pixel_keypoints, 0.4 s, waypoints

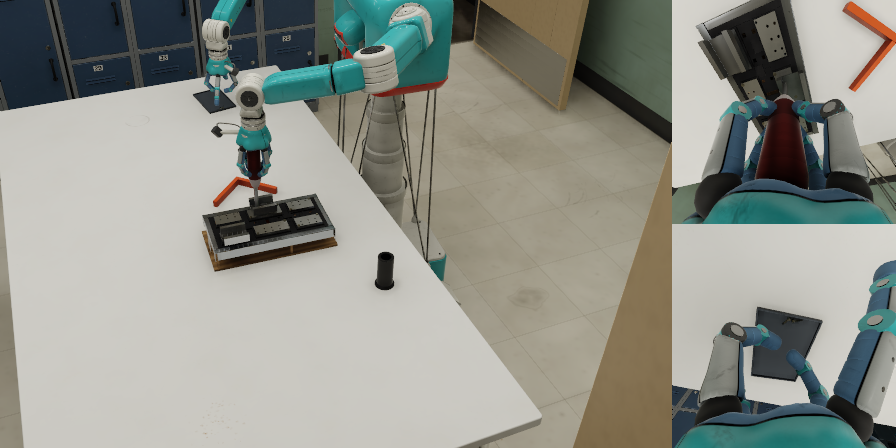R -376 -434 2483, -1 79 61, -100 -3 2, 13, tips 0 -13 111, 96 0 108, 0 13 111, -92 0 112. L -200 -135 1864, -3 80 61, -72 -44 54, 26, tips 0 21 122, 19 0 122, 0 -19 122, -19 0 122. Base. Camera 1233, 1 -79 -61

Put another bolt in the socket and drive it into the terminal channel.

R383253500t500500500i500500500m500500500r496500496 L417357502415415500423423504t501471481i461503467m502537470r536504473 B500500500
